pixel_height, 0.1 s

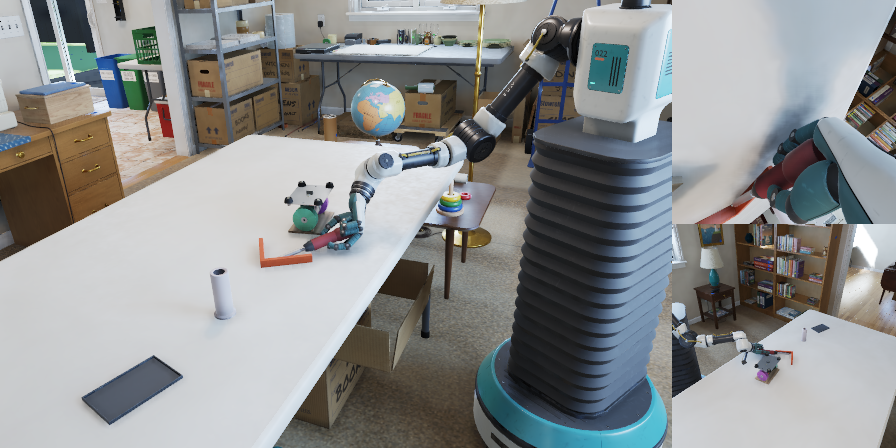R -46 646 1280, -87 28 -40, 48 59 -65, 22, tips 15 30 124, 24 66 125, 6 69 125, -10 43 56, -22 42 50. Base. Camera 682, -2 43 90, 100 4 0

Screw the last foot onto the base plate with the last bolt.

R326237037500500500486t500518494i498490497m499489496r500500500l501499501 B500500500
